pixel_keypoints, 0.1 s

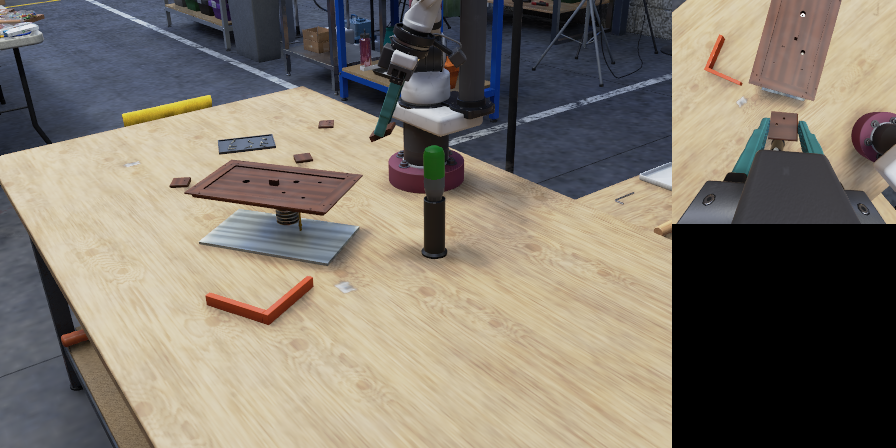R 83 -174 1277, -28 83 48, 23 -42 88, 41. Camera 667, -6 -89 -45

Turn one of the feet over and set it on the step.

R562291530526379538534366529
